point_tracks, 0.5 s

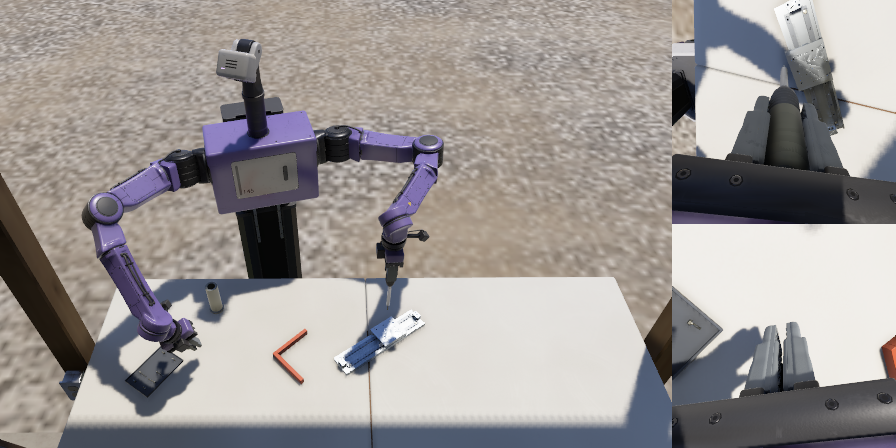R -422 358 1668, 30 43 85, 82 -57 1, 8. L 161 142 1636, 1 72 70, 6 69 -72, 29. Base. Camera 1486, -2 -72 -70
0: (171.9, 332.2, 1.566)
1: (190.1, 345.6, 1.668)
2: (197.6, 340.2, 1.668)
10: (392.4, 243.1, 1.552)
11: (390.9, 277.9, 1.618)
12: (388.7, 265.2, 1.654)
base: (0.000, 0.000, 0.000)

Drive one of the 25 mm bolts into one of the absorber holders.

0: (138.3, 334.1, 1.559)
1: (148.4, 361.9, 1.633)
2: (156.0, 354.8, 1.648)
10: (425.2, 248.9, 1.566)
11: (421.8, 279.3, 1.643)
12: (420.7, 274.1, 1.657)
